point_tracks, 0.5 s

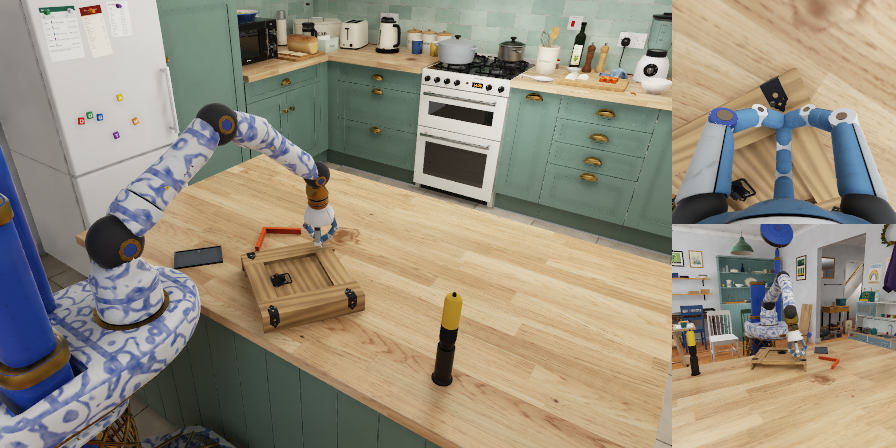R -47 53 1524, 3 75 66, 81 37 -46, 0, tips 0 -8 132, 7 4 132, -7 4 132. Base. Camera 868, 0 -87 -49
0: (317.8, 210.3, 1.444)
1: (317.1, 239.2, 1.528)
2: (322.3, 241.7, 1.519)
3: (0.000, -0.008, 0.132)
4: (0.007, 0.004, 0.132)
5: (-0.007, 0.004, 0.132)
base: (0.000, 0.000, 0.000)

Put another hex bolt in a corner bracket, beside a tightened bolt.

0: (319.3, 208.9, 1.464)
1: (318.6, 237.5, 1.548)
2: (323.7, 240.0, 1.539)
3: (0.000, -0.006, 0.130)
4: (0.003, 0.002, 0.129)
5: (-0.003, 0.002, 0.130)
